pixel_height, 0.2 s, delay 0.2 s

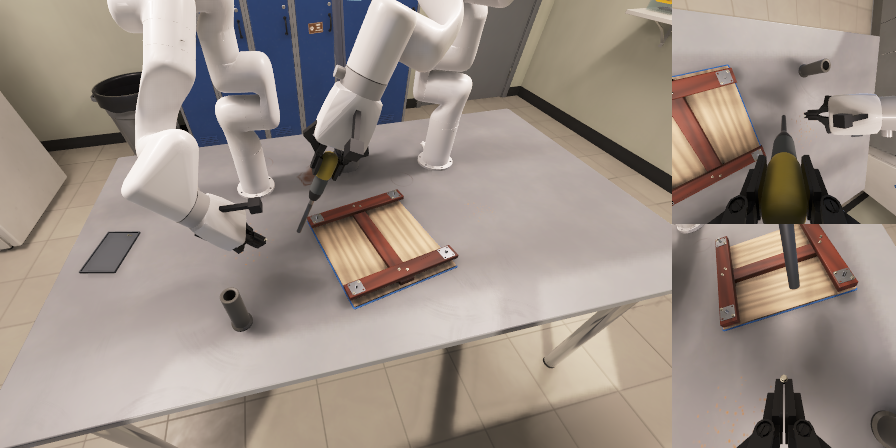R -204 538 488, 56 80 20, 15 14 -98, 2. L -23 347 514, -40 91 -12, -90 -41 -11, 34. Camera 658, -1 71 71, 100 2 0

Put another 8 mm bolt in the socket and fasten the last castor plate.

R278239127487484488498 L327163312500500500466
